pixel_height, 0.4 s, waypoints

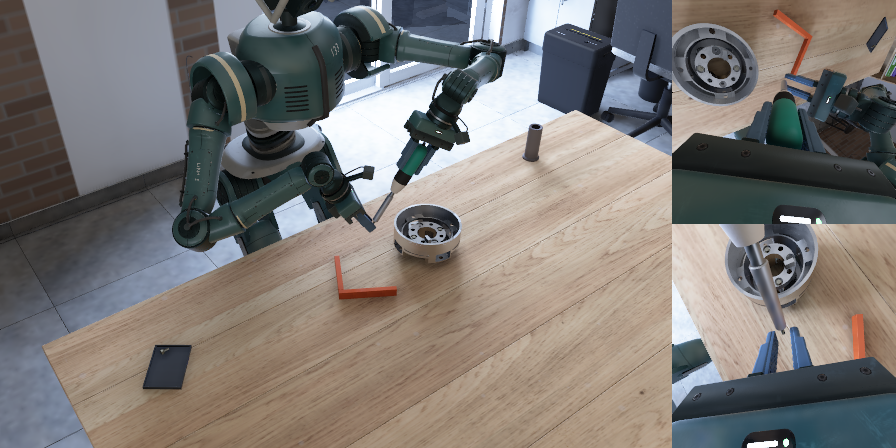R 58 1025 1327, 54 83 15, 26 0 -97, 19. L 151 884 1353, -48 87 -13, -84 -50 -23, 34. Base. Camera 1130, -1 61 79, 100 2 0

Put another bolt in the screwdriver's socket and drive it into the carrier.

R354219126506510504493 L418159264503500488481
